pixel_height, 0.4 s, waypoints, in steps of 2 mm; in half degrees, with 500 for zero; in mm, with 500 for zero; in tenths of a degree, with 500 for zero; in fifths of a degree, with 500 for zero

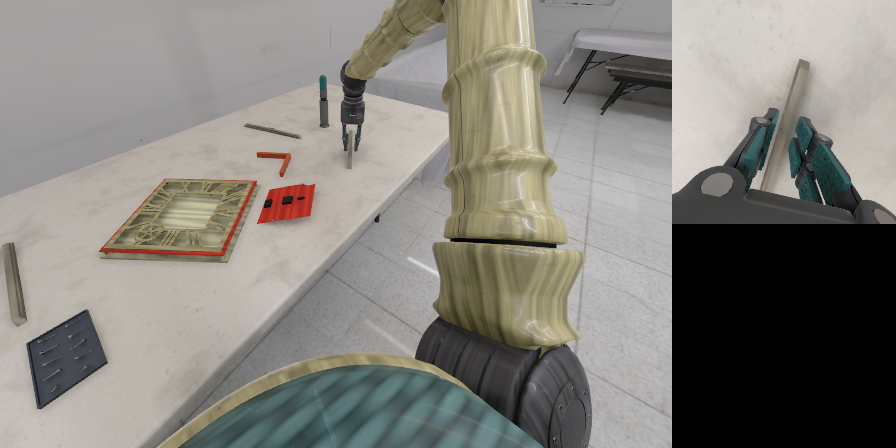R 57 450 879, 0 100 0, -100 0 6, 25. Base. Head -37 45. Camera 1263, 0 71 71, 100 0 0

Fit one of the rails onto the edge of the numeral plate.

R349149390500500500499 B500500500
